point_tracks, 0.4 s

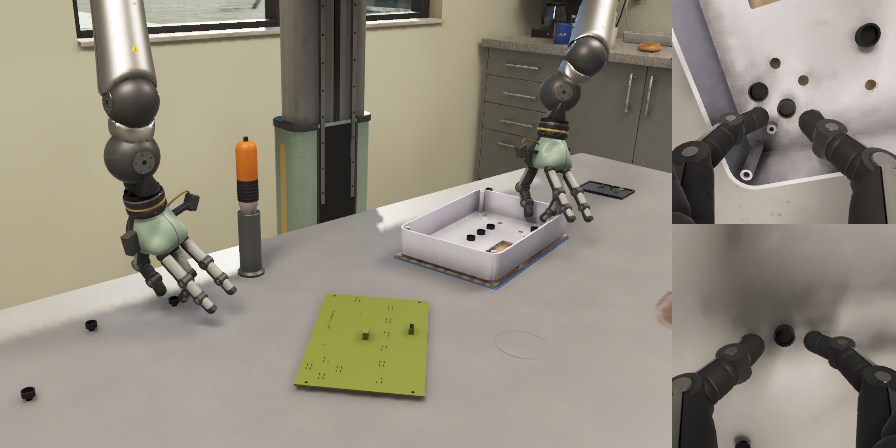R -261 104 1093, 11 85 51, 87 16 -46, 28, tips 0 -24 145, 23 103 129, 0 22 147, -23 100 132. L 398 -25 1371, -14 97 17, -52 -22 82, 21, tips 0 20 145, 23 -101 131, 0 -19 147, -23 -103 129. Base. Camera 514, 1 -94 -35
0: (151.2, 223.8, 1.032)
1: (158.4, 285.6, 1.104)
2: (181.8, 291.8, 1.081)
3: (0.000, -0.024, 0.145)
4: (0.023, 0.103, 0.129)
5: (0.000, 0.022, 0.147)
6: (-0.023, 0.100, 0.132)
10: (547.7, 150.2, 1.350)
11: (528.2, 208.2, 1.388)
12: (544.1, 212.5, 1.354)
13: (0.000, 0.020, 0.145)
14: (0.023, -0.101, 0.131)
15: (0.000, -0.019, 0.147)
16: (-0.023, -0.103, 0.129)
base: (0.000, 0.000, 0.000)

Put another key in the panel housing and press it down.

0: (152.0, 230.1, 1.036)
1: (160.9, 291.9, 1.106)
2: (180.4, 297.1, 1.087)
3: (0.000, -0.021, 0.145)
5: (0.000, 0.019, 0.147)
6: (-0.023, 0.102, 0.130)
10: (547.7, 150.2, 1.350)
11: (528.2, 208.3, 1.388)
12: (544.0, 212.5, 1.354)
13: (0.000, 0.021, 0.145)
14: (0.023, -0.104, 0.128)
15: (0.000, -0.018, 0.147)
